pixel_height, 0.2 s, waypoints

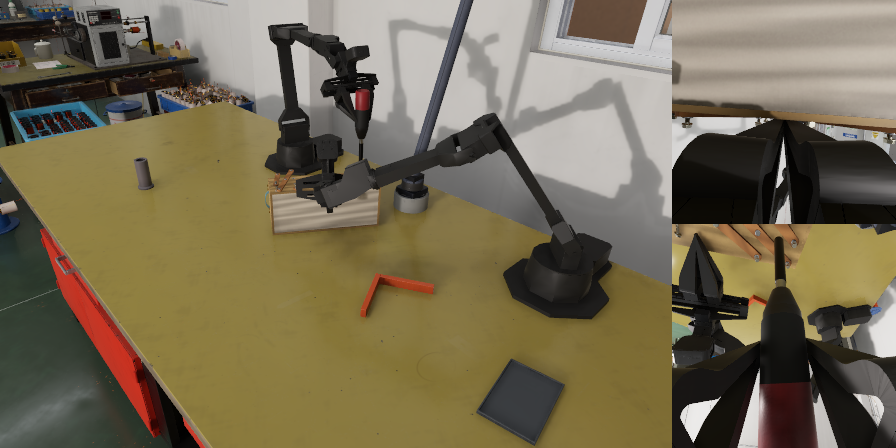R 69 373 1177, 35 66 -66, 88 0 47, 36. L -23 529 1116, -8 31 95, -100 1 -9, 0. Camera 664, 0 50 86, 100 -1 0

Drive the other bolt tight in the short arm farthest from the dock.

R369117289501497501490
